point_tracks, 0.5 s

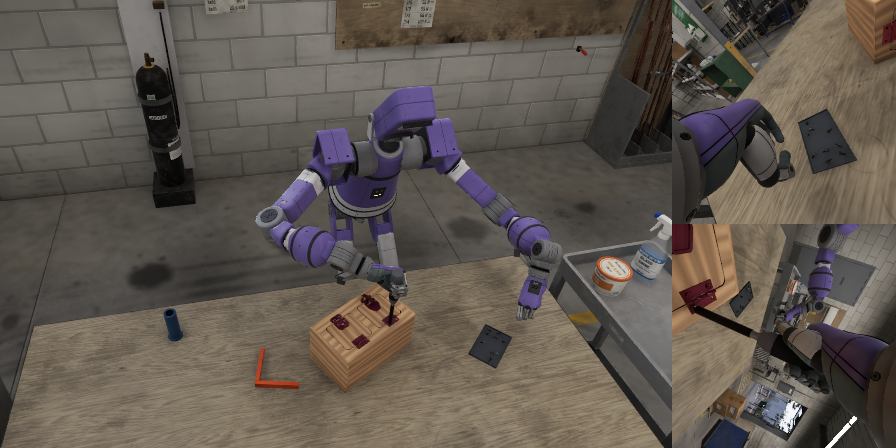R 197 222 1428, 50 78 -38, 82 -29 50, 0, tips 65 96 78, 21 30 72, 6 27 61, -11 24 59. L 588 290 1635, -3 76 64, 42 -58 70, 7, tips 17 -31 107, 18 -62 108, 7 -43 74, -10 -40 66. Base. Camera 1386, 3 -76 -64
0: (382.3, 267.7, 1.474)
1: (402.7, 303.8, 1.423)
2: (408.1, 301.2, 1.433)
3: (0.065, 0.096, 0.078)
4: (0.021, 0.030, 0.072)
5: (0.006, 0.027, 0.061)
6: (-0.011, 0.024, 0.059)
10: (528.7, 288.1, 1.558)
11: (519.3, 310.7, 1.645)
12: (517.9, 316.6, 1.626)
13: (0.017, -0.031, 0.107)
14: (0.018, -0.062, 0.108)
15: (0.007, -0.043, 0.074)
16: (-0.010, -0.040, 0.066)
base: (0.000, 0.000, 0.000)

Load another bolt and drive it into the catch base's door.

0: (382.3, 267.6, 1.473)
1: (402.7, 303.8, 1.423)
2: (408.0, 301.2, 1.433)
3: (0.065, 0.095, 0.080)
4: (0.021, 0.029, 0.067)
5: (0.005, 0.031, 0.059)
6: (-0.011, 0.027, 0.052)
10: (528.7, 288.0, 1.558)
11: (519.2, 310.6, 1.645)
12: (517.8, 316.6, 1.625)
13: (0.017, -0.030, 0.107)
15: (0.006, -0.044, 0.073)
